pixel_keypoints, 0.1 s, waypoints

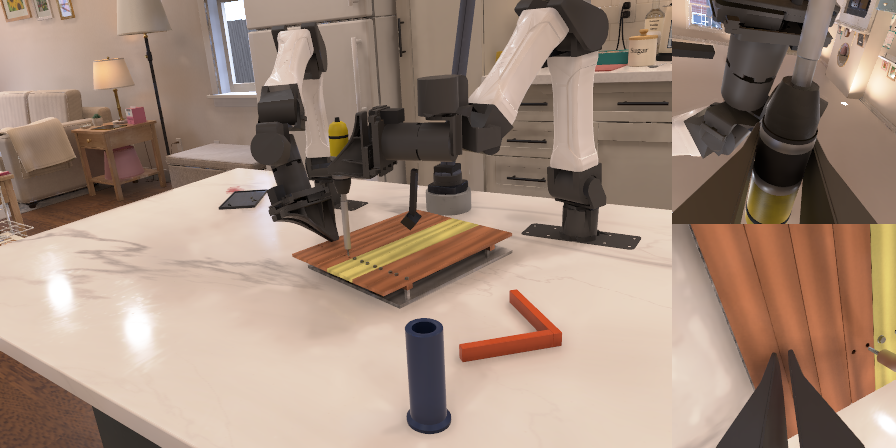R -6 20 1045, 33 95 -1, 51 -19 -84, 8. L 5 -92 931, -88 -8 47, -47 31 -83, 31. Camera 411, -10 -94 -32

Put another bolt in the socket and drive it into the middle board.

R475422500491517502501512498 L572420502497422504509413500
